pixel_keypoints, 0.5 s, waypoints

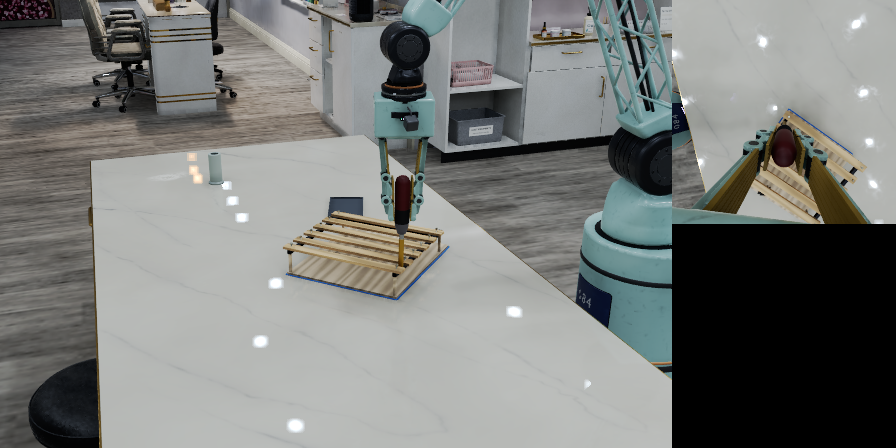R 139 -34 1647, 2 93 37, -100 1 2, 32. Base. Camera 786, -1 -93 -38

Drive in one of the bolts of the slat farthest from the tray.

R565394500573476500556476500 B500500500
